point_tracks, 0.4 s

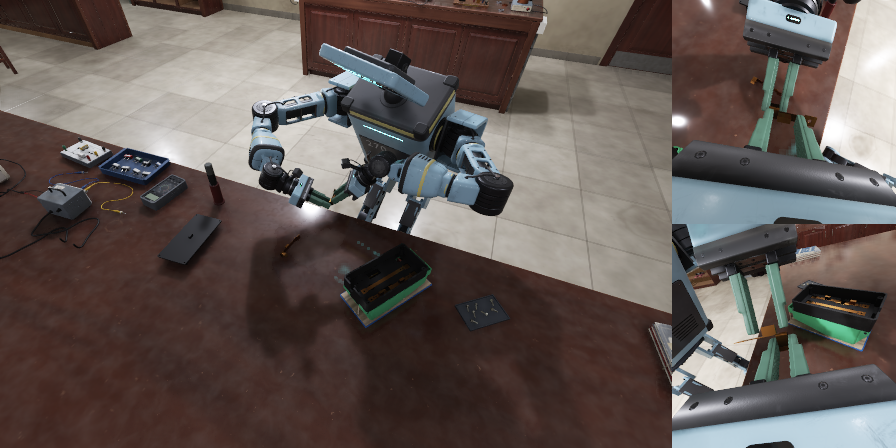R -29 -72 1165, 90 41 14, -21 70 -68, 14. L 3 -93 1156, -66 41 62, 21 -70 69, 30. Base. Camera 1009, 1 -70 -72
0: (294.2, 186.8, 1.148)
1: (327.7, 198.7, 1.177)
2: (325.4, 205.2, 1.154)
10: (361.2, 177.7, 1.082)
11: (337.4, 190.7, 1.174)
12: (334.3, 200.2, 1.139)
base: (0.000, 0.000, 0.000)

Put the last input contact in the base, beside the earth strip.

0: (294.2, 186.7, 1.148)
1: (327.5, 199.0, 1.176)
2: (325.5, 204.8, 1.155)
10: (361.2, 177.7, 1.081)
11: (336.5, 193.4, 1.163)
12: (335.2, 197.3, 1.149)
